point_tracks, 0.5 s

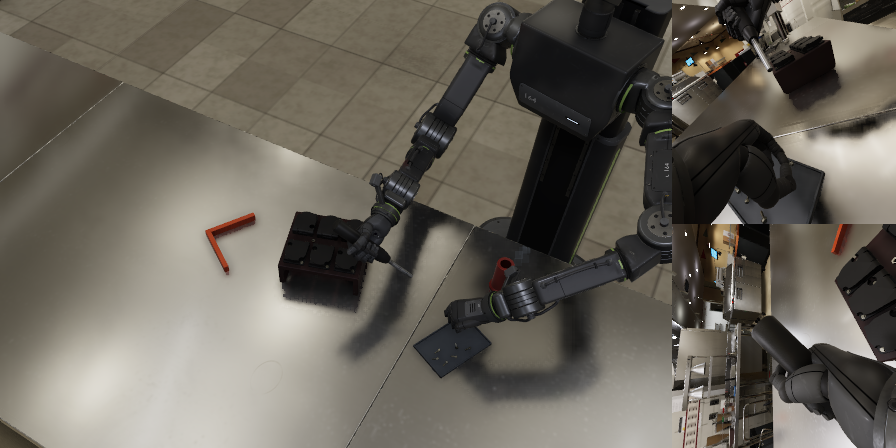R 51 68 1384, -6 58 -81, -75 51 42, 0, tips 30 55 86, 16 30 60, 4 28 60, -7 25 56, -18 25 53. L 276 214 1510, -2 48 88, 100 6 -1, 0, tips 15 -33 90, 16 -44 92, 5 -37 56, -8 -35 50, -18 -34 46. Base. Camera 1326, 0 -65 -76
0: (361.4, 222.3, 1.481)
1: (363.7, 253.8, 1.379)
2: (356.2, 258.6, 1.388)
3: (0.030, 0.055, 0.086)
4: (0.016, 0.030, 0.060)
5: (0.004, 0.028, 0.060)
6: (-0.007, 0.025, 0.056)
7: (-0.018, 0.025, 0.053)
10: (468.6, 298.4, 1.405)
11: (462.9, 318.9, 1.510)
12: (453.9, 318.4, 1.510)
13: (0.015, -0.033, 0.090)
14: (0.016, -0.044, 0.092)
15: (0.005, -0.037, 0.056)
16: (-0.008, -0.035, 0.050)
17: (-0.018, -0.034, 0.046)
base: (0.000, 0.000, 0.000)

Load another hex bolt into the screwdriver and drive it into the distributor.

0: (361.5, 221.9, 1.480)
1: (363.7, 253.6, 1.379)
2: (356.3, 258.4, 1.387)
3: (0.029, 0.060, 0.083)
4: (0.018, 0.037, 0.046)
5: (0.004, 0.037, 0.049)
6: (-0.009, 0.037, 0.043)
7: (-0.018, 0.034, 0.037)
10: (466.1, 291.0, 1.406)
11: (453.4, 307.1, 1.517)
12: (445.5, 309.6, 1.512)
13: (0.015, -0.035, 0.090)
14: (0.016, -0.041, 0.090)
